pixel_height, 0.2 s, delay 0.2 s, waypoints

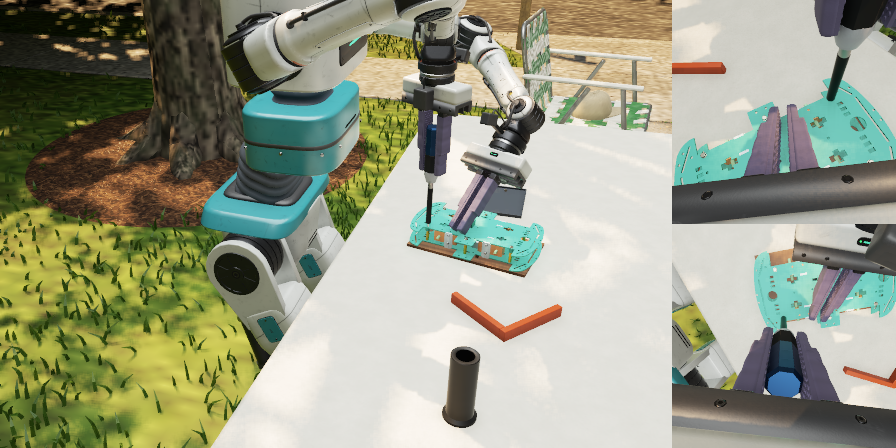R 179 483 1140, 1 100 0, 66 -1 -75, 28. L 234 595 1108, -53 70 -47, -66 1 75, 9. Base. Camera 658, -1 47 88, 100 1 0

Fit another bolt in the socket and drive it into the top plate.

R432165176501501500490 L458226060501500499501 B500500500
